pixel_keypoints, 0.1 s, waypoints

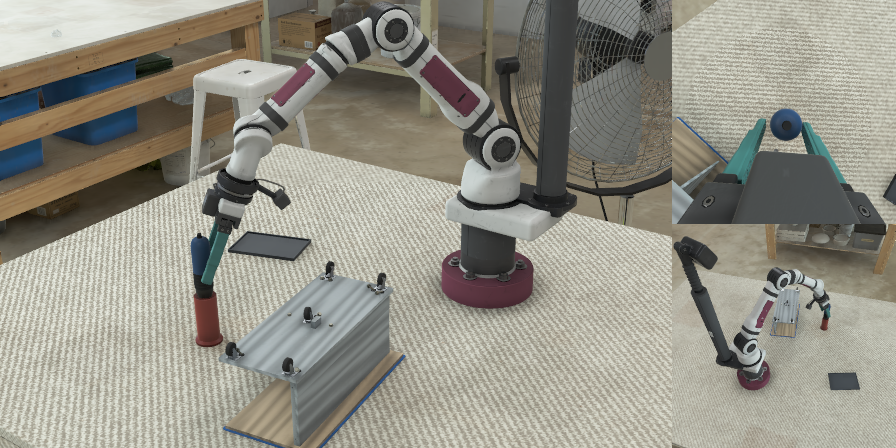R -216 75 1682, -34 88 34, -14 -40 91, 52. Camera 887, -3 -91 -41

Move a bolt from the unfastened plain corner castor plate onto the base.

R400442487379552486383525491
